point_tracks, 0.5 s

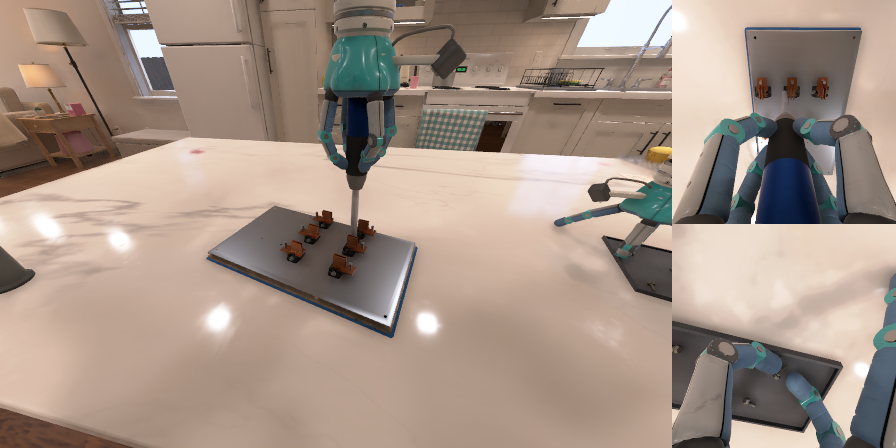R 500 51 388, 2 85 53, 87 -27 40, 11, tips 0 -12 111, 96 0 109, 0 12 111, -95 0 110. L 29 -87 302, 1 83 56, 33 52 -79, 23, tips 0 20 121, 17 0 122, 0 -17 121, -20 0 122. Base. Camera 262, 0 -83 -56
0: (678.3, 188.2, 0.325)
1: (620.2, 255.5, 0.382)
2: (626.5, 249.6, 0.395)
3: (0.000, -0.012, 0.111)
4: (0.096, 0.000, 0.109)
5: (0.000, 0.012, 0.111)
6: (-0.095, 0.000, 0.110)
10: (361.7, 44.8, 0.235)
11: (363.7, 163.1, 0.285)
12: (350.5, 153.7, 0.319)
13: (0.000, 0.020, 0.121)
14: (0.017, 0.000, 0.122)
15: (0.000, -0.017, 0.121)
16: (-0.020, 0.000, 0.122)
base: (0.000, 0.000, 0.000)

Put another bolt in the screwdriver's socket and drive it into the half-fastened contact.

0: (675.7, 191.4, 0.327)
1: (619.4, 256.9, 0.387)
2: (623.8, 252.7, 0.395)
3: (0.000, -0.008, 0.112)
4: (0.096, 0.000, 0.108)
5: (0.000, 0.007, 0.111)
6: (-0.096, 0.000, 0.109)
10: (361.8, 44.3, 0.235)
11: (361.3, 161.1, 0.290)
12: (352.6, 154.9, 0.313)
13: (0.000, -0.009, 0.102)
14: (-0.021, -0.002, 0.089)
15: (-0.002, 0.022, 0.087)
16: (0.020, -0.002, 0.088)
